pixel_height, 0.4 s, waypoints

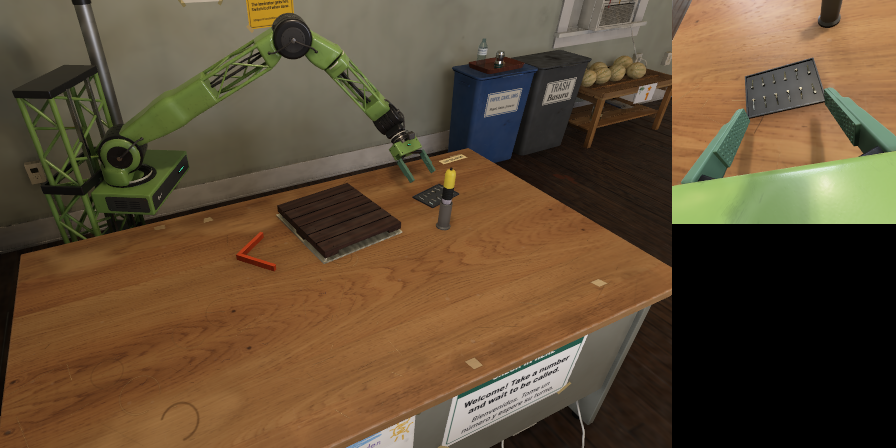R 307 810 1529, 50 64 -59, -77 0 -64, 102. Base. Camera 876, 0 56 83, 100 1 0

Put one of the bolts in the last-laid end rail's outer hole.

R426176064492503494454 B500500500
